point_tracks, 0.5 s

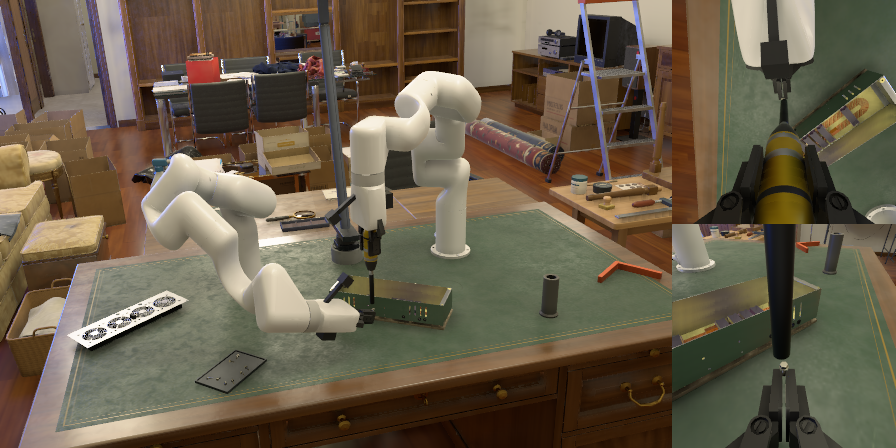R 70 226 1594, 84 8 54, 50 29 -82, 2. L 80 44 1538, 5 93 36, -42 -31 85, 33. Camera 856, -5 -93 -36
0: (322.1, 315.2, 1.529)
1: (361.4, 313.7, 1.603)
2: (366.2, 317.4, 1.585)
10: (367.5, 193.4, 1.495)
11: (363.9, 238.0, 1.560)
12: (374.3, 245.4, 1.515)

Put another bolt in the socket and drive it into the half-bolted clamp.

0: (322.0, 315.2, 1.529)
1: (361.3, 313.7, 1.603)
2: (366.2, 317.4, 1.585)
10: (368.7, 198.4, 1.499)
11: (368.3, 245.0, 1.551)
12: (372.2, 247.8, 1.534)
